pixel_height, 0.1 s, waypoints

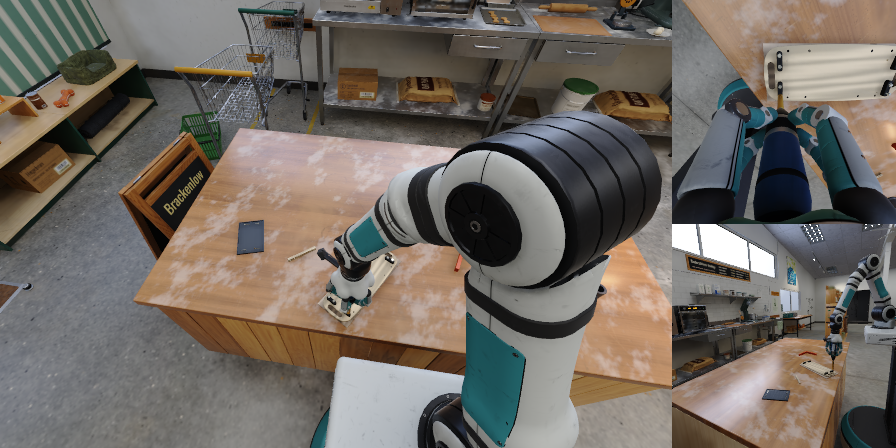R 43 745 344, 2 100 5, 100 -1 -7, 27, tips 0 -26 146, 21 -7 146, 10 15 145, -13 16 146, -24 -8 146. Base. Camera 900, 0 78 62, 100 0 0

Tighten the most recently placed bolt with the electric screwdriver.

R351294153499500499486t500530481i461513467m477468467r526467465l541511468 B500499500
